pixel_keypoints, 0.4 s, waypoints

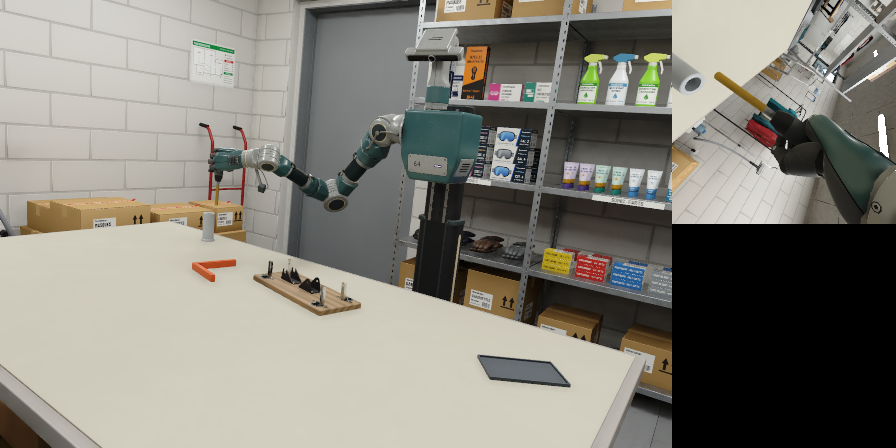R -432 -209 1796, -68 -10 73, -73 15 -66, 0, tips 35 65 102, 20 39 66, 6 38 66, -10 35 60, -23 34 57. Base. Camera 420, 9 -98 -18

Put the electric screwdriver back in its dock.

R394410500380409502373410498t499500500i500508491m500507493r499509496l501506493 B495466501
